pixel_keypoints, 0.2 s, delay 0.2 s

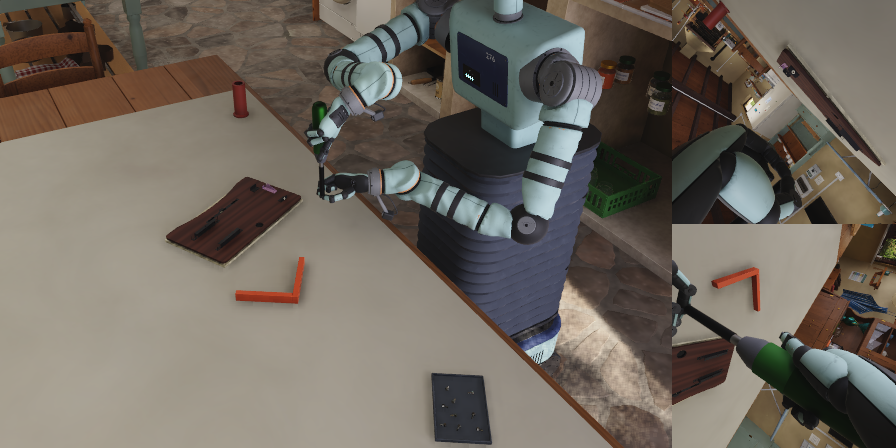R -70 -191 1509, -79 18 59, -32 70 -64, 0, tips 54 81 66, 17 33 75, 5 22 60. L -36 -61 1584, -76 44 -47, 65 50 -58, 0, tips 14 -33 90, 16 -43 91, 6 -37 59. Base. Camera 1003, 0 -80 -59

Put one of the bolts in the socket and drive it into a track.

R512338495469356495466364495t500499502i500498493m499503492 L522426500t500500499i500500500m500500500
